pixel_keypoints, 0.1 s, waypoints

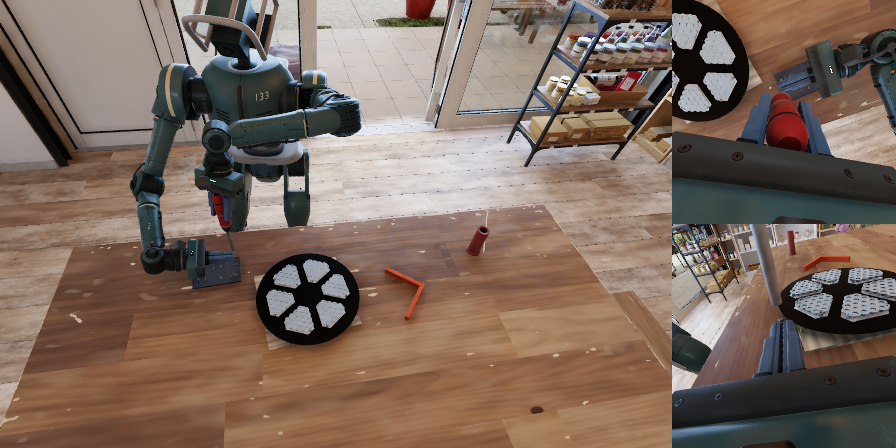R -315 98 1075, 95 -3 30, 23 71 -67, 2. L -298 -28 930, -13 81 57, -92 -31 23, 30. Base. Camera 983, 4 -66 -75

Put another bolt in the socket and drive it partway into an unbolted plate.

R353551501396544496395549502 L383420499382480495388484503 B500500500
